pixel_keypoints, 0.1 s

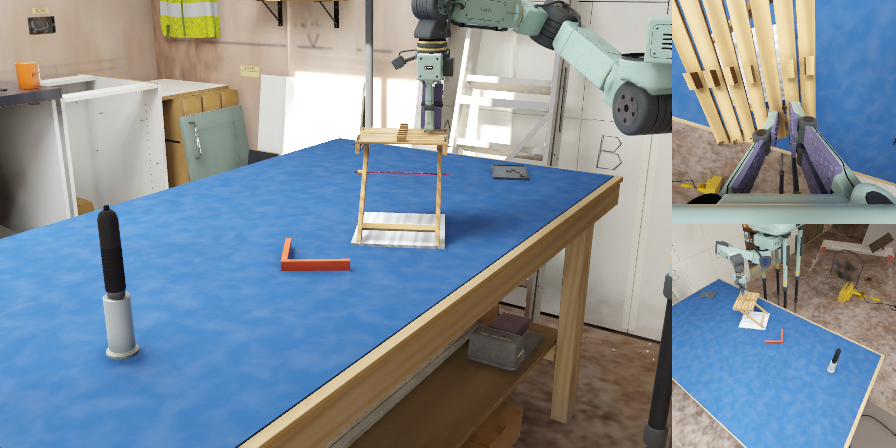R 205 -222 1609, 2 95 31, 26 -31 92, 12. Base. Camera 529, -1 -95 -32

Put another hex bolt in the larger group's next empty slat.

R594260499593345499594341499 B500500500
